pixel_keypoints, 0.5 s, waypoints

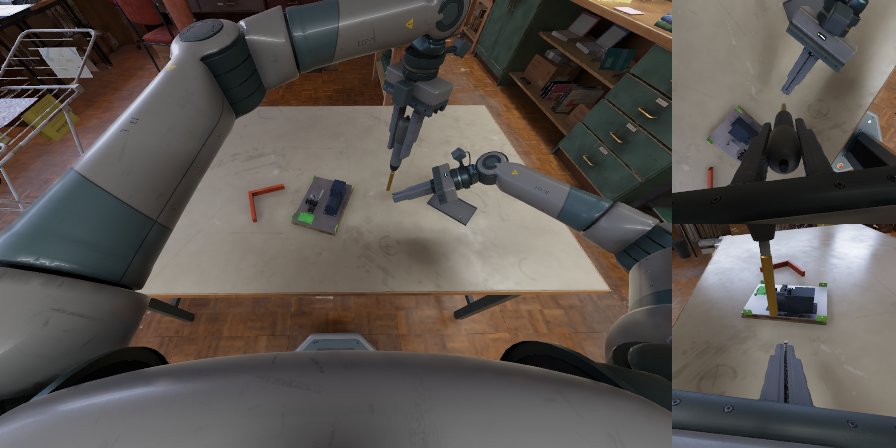R 197 -86 723, -84 23 49, 20 -71 68, 2. L 156 -188 556, 1 55 83, 57 68 -46, 34. Base. Head -1 56. Camera 643, 0 -55 -84

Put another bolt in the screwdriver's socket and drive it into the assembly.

R593448506552462497553458485 L573320522566398523554384514 B500500500 E499500
